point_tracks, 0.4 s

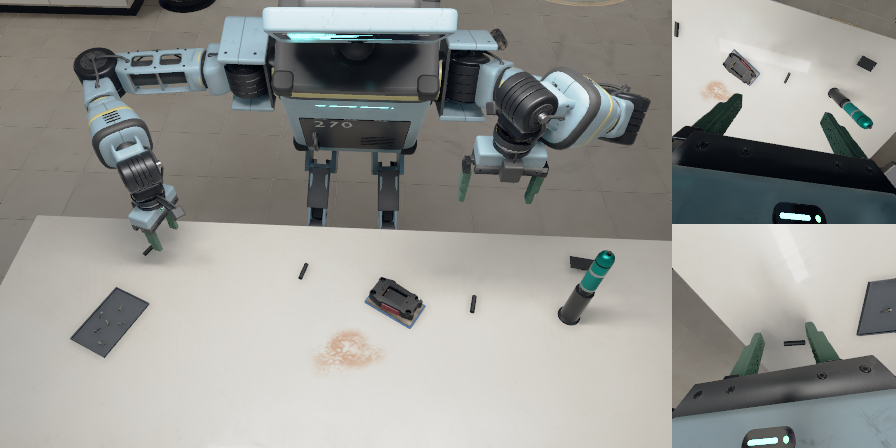R -398 26 1271, 1 63 78, -36 73 -59, 58. L 290 -53 992, 0 63 77, 100 4 -4, 110. Base. Camera 1073, 0 -63 -78
0: (150.1, 199.8, 1.178)
1: (173.1, 221.9, 1.294)
2: (154.9, 246.7, 1.248)
10: (510.8, 144.5, 0.899)
11: (530.6, 195.0, 0.990)
12: (458.5, 192.2, 0.995)
base: (0.000, 0.000, 0.000)

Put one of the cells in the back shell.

0: (131.9, 202.4, 1.206)
1: (157.8, 224.6, 1.320)
2: (135.5, 247.2, 1.278)
10: (510.7, 144.6, 0.899)
11: (530.7, 195.1, 0.990)
12: (458.5, 192.3, 0.995)
